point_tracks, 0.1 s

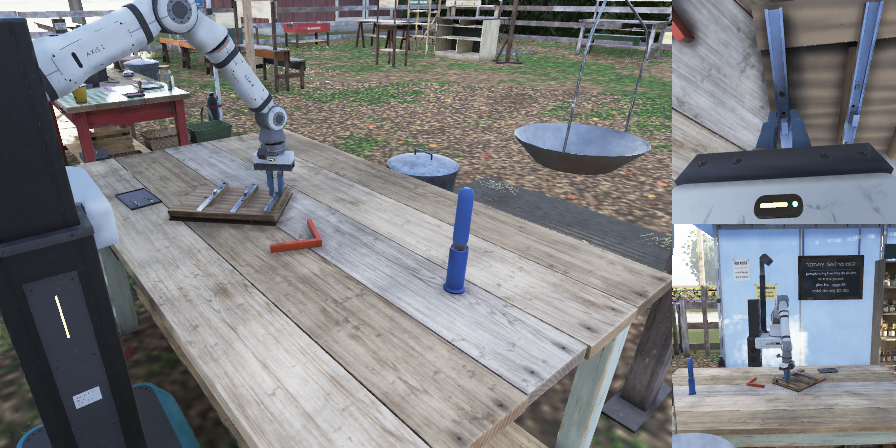R -178 -97 1399, 1 90 44, -99 -4 11, 16. Base. Camera 578, 0 -90 -44
0: (272.5, 151.7, 1.347)
1: (281.1, 190.7, 1.397)
2: (269.4, 190.3, 1.401)
base: (0.000, 0.000, 0.000)

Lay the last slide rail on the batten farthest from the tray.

0: (272.6, 153.1, 1.348)
1: (278.7, 191.9, 1.400)
2: (272.0, 191.7, 1.402)
